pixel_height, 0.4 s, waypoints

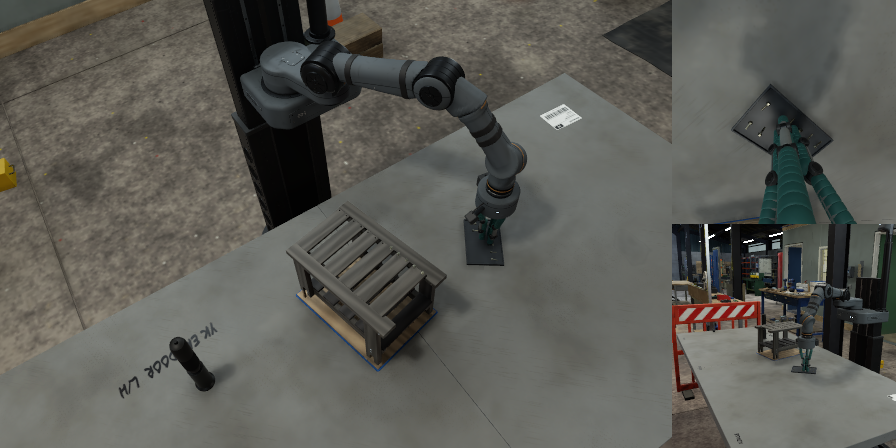R 307 1227 854, 0 100 0, 99 0 -16, 13. Base. Camera 1242, -7 80 60, 100 8 0

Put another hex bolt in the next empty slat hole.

R487235014500500500495
